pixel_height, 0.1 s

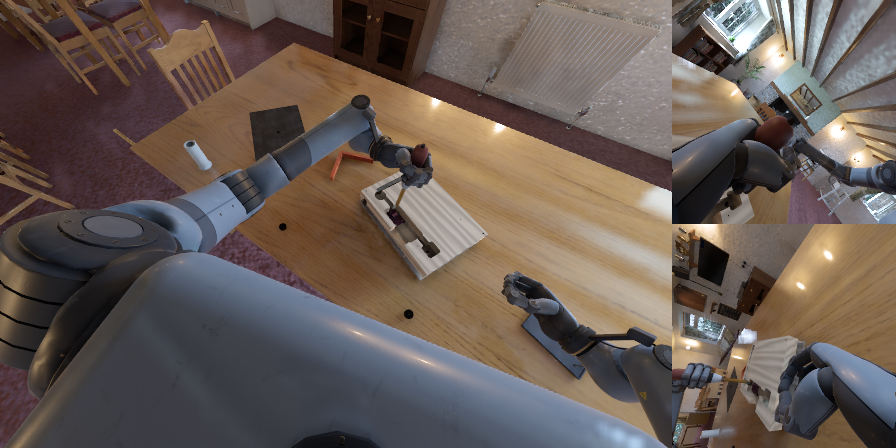R 383 527 123, -90 1 43, 38 50 78, 0, tips 18 39 108, 24 50 109, 6 44 73, -13 41 64. L 184 400 303, 7 -1 -100, -100 0 -7, 0, tips 38 -58 105, 24 -37 70, 6 -36 70, -12 -32 64. Base. Head 21 62. Camera 647, 0 88 47, 100 0 0

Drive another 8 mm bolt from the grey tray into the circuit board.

R502283120500500500501t500500499i500500499m500500500r500500500 L419187242501500500500t499496498i499492487m502492489r501490490 B500500500
